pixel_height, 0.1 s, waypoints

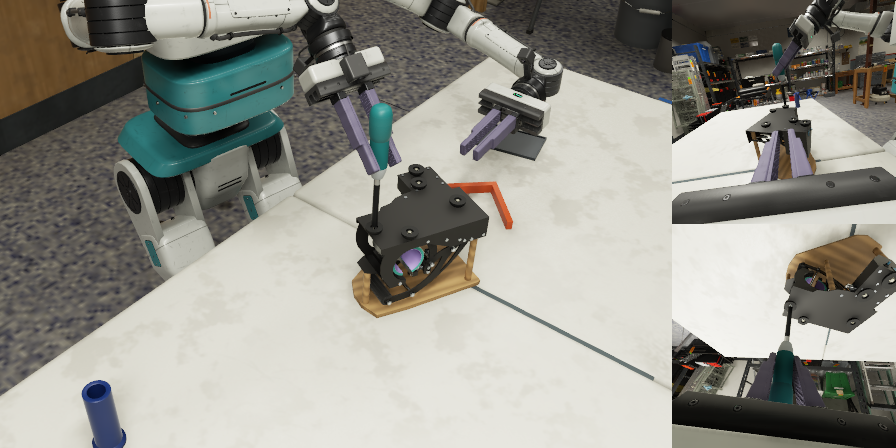R 80 678 990, 41 69 -60, 82 1 57, 29. L 258 792 1199, -64 16 -75, -76 0 64, 16. Base. Camera 971, 1 63 78, 100 -2 0

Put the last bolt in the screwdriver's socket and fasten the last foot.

R381160295501499500471 L471149178499500499500 B500500500
